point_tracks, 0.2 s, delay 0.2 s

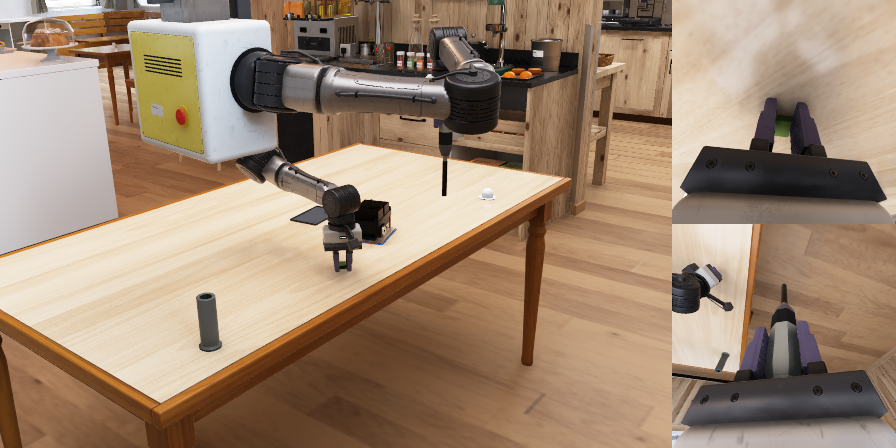R 252 -235 1610, 3 94 34, 97 5 -22, 30. L 17 105 1811, 2 94 34, -100 6 -8, 20. Base. Camera 733, -3 -94 -34
0: (446.2, 67.2, 1.568)
1: (433.9, 120.2, 1.615)
2: (456.2, 120.6, 1.604)
10: (340.7, 220.0, 1.770)
11: (334.0, 264.3, 1.809)
12: (349.4, 263.4, 1.813)
base: (0.000, 0.000, 0.000)

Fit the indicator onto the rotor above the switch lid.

0: (446.3, 66.7, 1.568)
1: (440.7, 119.9, 1.611)
2: (449.5, 120.0, 1.607)
10: (339.9, 209.6, 1.764)
11: (337.8, 254.0, 1.805)
12: (345.7, 253.6, 1.806)
